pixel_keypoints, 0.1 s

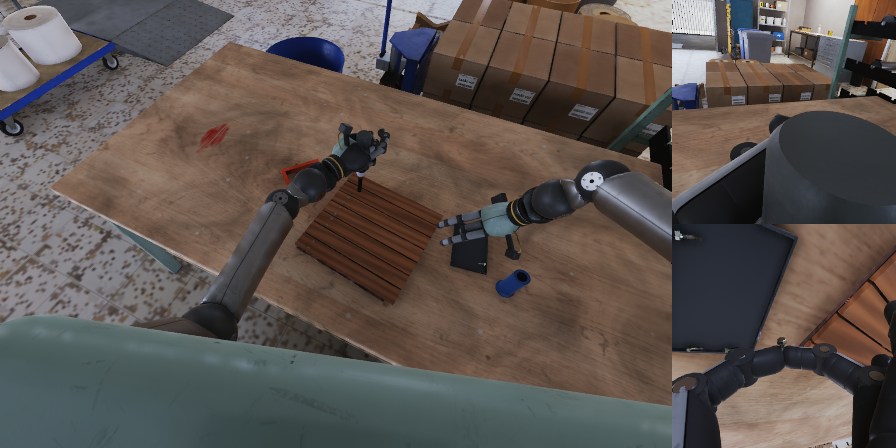R 348 23 788, -34 31 89, -93 1 -36, 0, tips 0 -8 128, 23 80 145, 0 5 130, -23 79 144. L 114 -225 737, 74 -60 31, 68 61 -41, 0, tips 0 -2 137, 23 31 53, 0 17 78, -23 34 48. Base. Camera 768, 0 -52 -86

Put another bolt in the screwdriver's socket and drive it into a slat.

R667494494627510492621506492t500503498i500504498m500495498r500504498 L519400469558364471551358472t500485493i498459467m502473442r502454471 B500500500
